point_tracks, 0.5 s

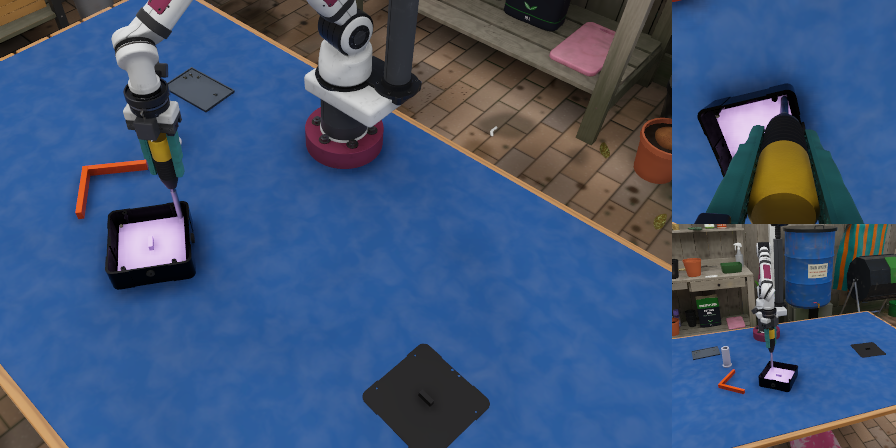R -302 -99 1131, -1 67 74, 99 11 -9, 36. Camera 961, 0 -64 -77
0: (151.6, 113.5, 1.042)
1: (150.6, 165.8, 1.134)
2: (180.8, 168.8, 1.129)

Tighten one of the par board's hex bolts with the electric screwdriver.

0: (152.5, 114.8, 1.046)
1: (154.0, 167.1, 1.137)
2: (178.8, 169.7, 1.133)
